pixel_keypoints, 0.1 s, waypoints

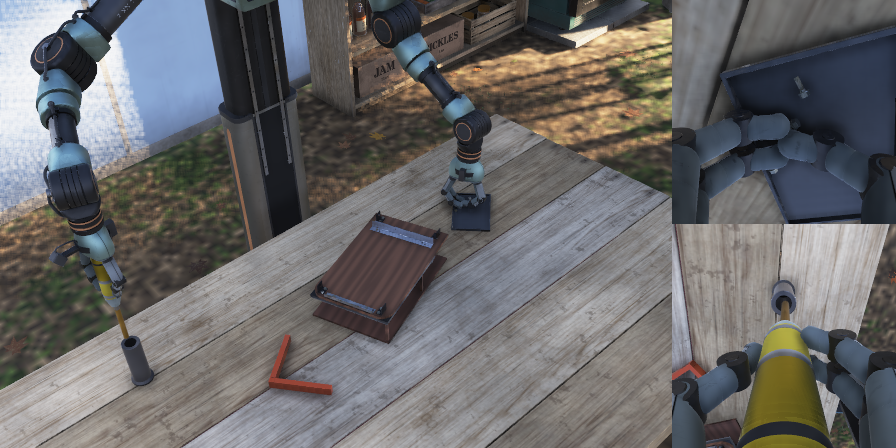R -432 117 1473, 8 77 63, -73 -39 56, 24, tips 0 -22 145, 12 20 146, -12 19 146. L 327 -46 2006, -1 81 59, 89 28 -37, 0, tips 0 5 128, 12 -5 129, -12 -4 130. Base. Camera 2012, -8 -77 -63

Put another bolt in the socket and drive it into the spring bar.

R257519499279594502270584497t500528486i500480492m500482493 L629414500628474500620471500t500499500i500501500m500501499 B500500500
